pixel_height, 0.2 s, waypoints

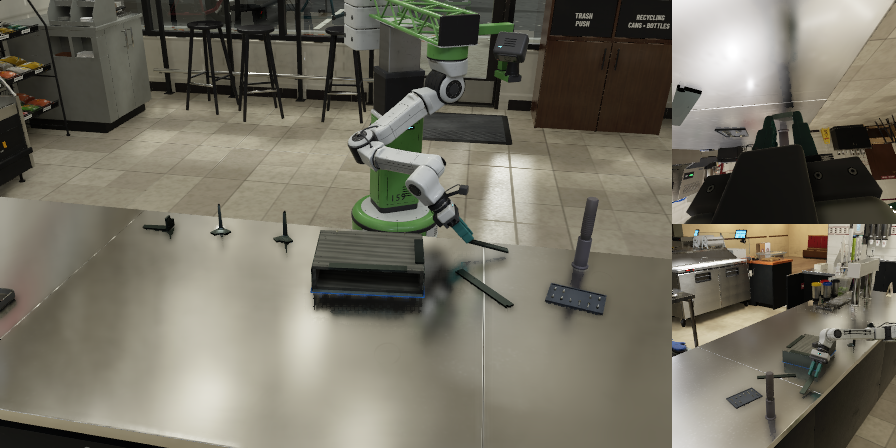R 399 906 1702, 66 74 -13, 13 6 99, 25. Base. Camera 965, 0 45 89, 100 1 0

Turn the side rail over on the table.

R471230077499476517475
